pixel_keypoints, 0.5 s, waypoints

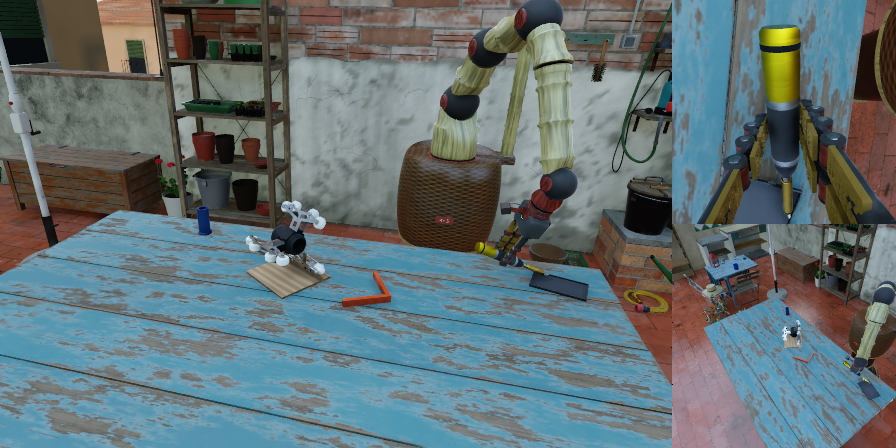R 483 89 1260, -21 68 70, 8 -71 70, 30. Base. Camera 664, 2 -91 -41

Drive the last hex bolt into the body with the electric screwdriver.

R689504500668550509667542492 B500500500
